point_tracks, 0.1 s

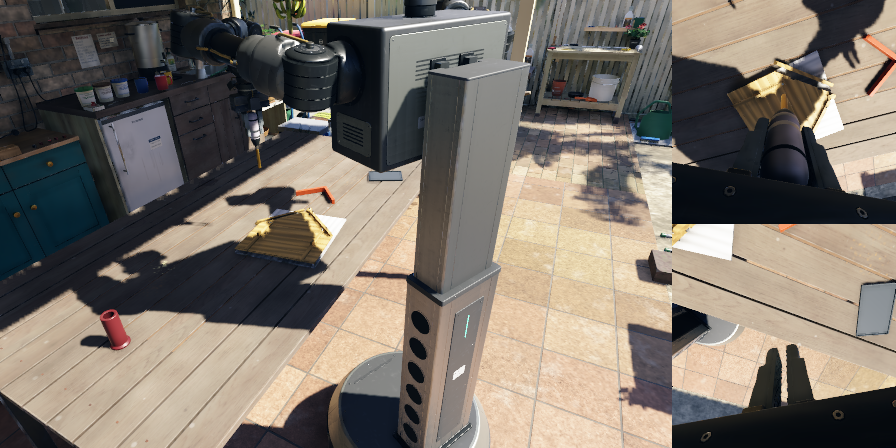R 150 -340 1453, 5 86 51, -9 -51 86, 7. L -261 -298 1311, 5 86 52, 84 -31 44, 32. Base. Camera 767, -4 -86 -51
0: (377.5, 92.7, 1.391)
1: (377.9, 128.4, 1.441)
2: (376.5, 126.0, 1.464)
10: (247.4, 91.8, 1.249)
11: (260.9, 128.4, 1.323)
12: (245.8, 131.8, 1.300)
base: (0.000, 0.000, 0.000)

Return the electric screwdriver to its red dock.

0: (377.5, 92.5, 1.391)
1: (378.0, 128.3, 1.440)
2: (376.5, 125.8, 1.465)
10: (247.4, 91.4, 1.249)
11: (256.3, 129.0, 1.315)
12: (250.5, 130.3, 1.306)
